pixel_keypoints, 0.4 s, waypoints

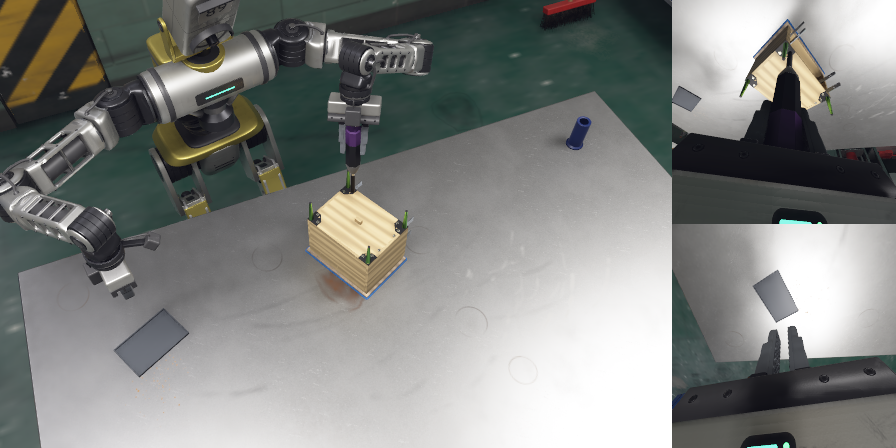R -410 127 1249, 1 56 83, 52 70 -49, 12. L 38 -170 1428, -2 80 60, 99 9 -8, 34. Base. Camera 2148, -1 -57 -82

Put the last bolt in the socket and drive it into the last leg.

R272547502288586502294604502 L518314503526387503506386503 B500500500
